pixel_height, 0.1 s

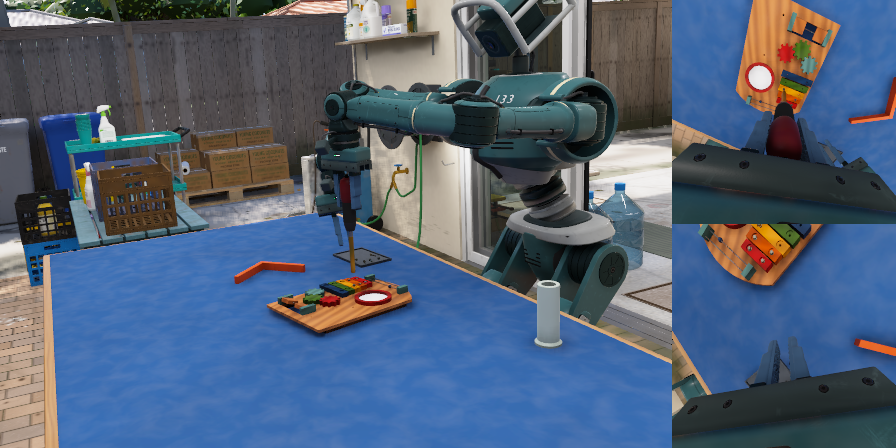R -7 437 1652, 12 93 -36, -99 11 -3, 14. L 7 298 1450, 0 100 1, -68 -1 73, 34. Base. Camera 520, -2 23 97, 100 7 0

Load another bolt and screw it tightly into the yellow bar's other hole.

R358237076522511504500 L348201223500500500466
